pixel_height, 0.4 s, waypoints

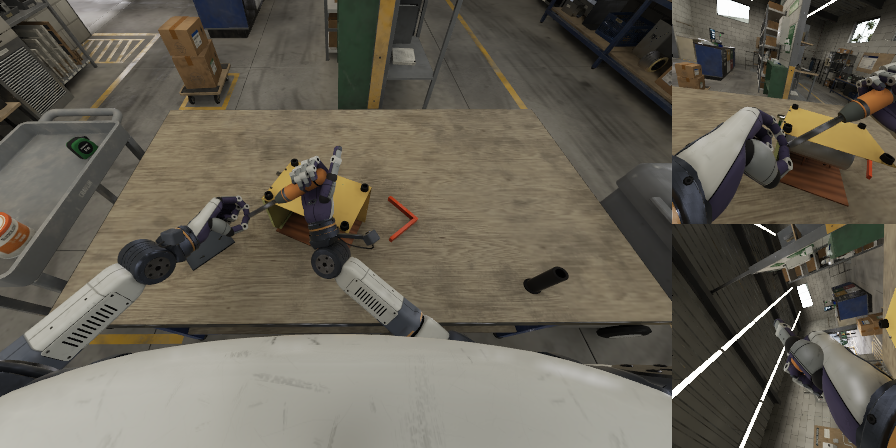R -68 320 352, -46 -87 18, 18 11 98, 0, tips 67 94 79, 22 36 73, 5 31 67, -11 29 64, -28 41 73. L -212 500 334, 77 58 27, 15 24 -96, 0, tips 18 -41 106, 20 -53 107, 7 -45 63, -10 -43 56, -22 -42 51. Base. Head 0 58. Camera 719, 0 85 53, 100 0 0

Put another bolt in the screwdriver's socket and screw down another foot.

R298156398500500501500t497502500i500500495m500504494r500503494l500500498 L249215221530479503500t502495498i500505496m500500501r500500500l500500500
